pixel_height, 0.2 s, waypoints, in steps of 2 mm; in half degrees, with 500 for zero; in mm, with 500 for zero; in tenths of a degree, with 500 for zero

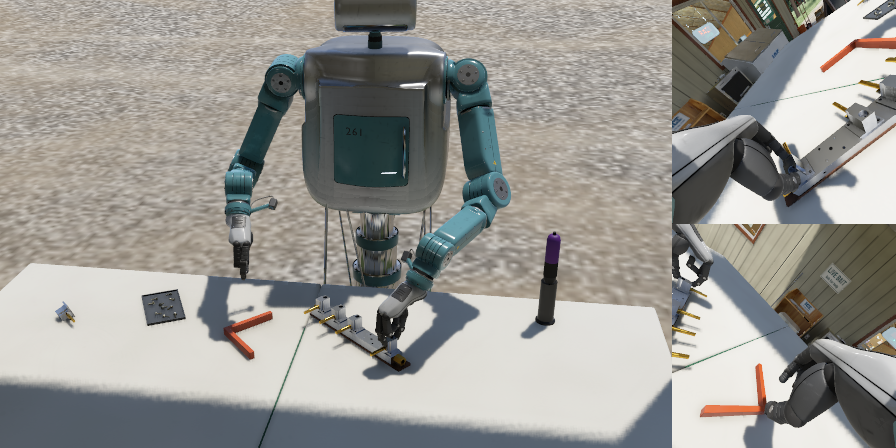R -242 938 1697, 0 98 -21, 1 -21 -98, 19, tips 15 23 124, 16 71 125, 6 43 74. L 104 1022 1526, -6 100 2, 75 3 66, 11, tips 15 -30 123, 15 -66 125, 7 -45 63. Base. Camera 1841, -1 43 90, 100 2 0

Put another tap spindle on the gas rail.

R243271451500500500501t500501500i500499500m500500501 L390333414500500500504t500503500i500497500m500500500
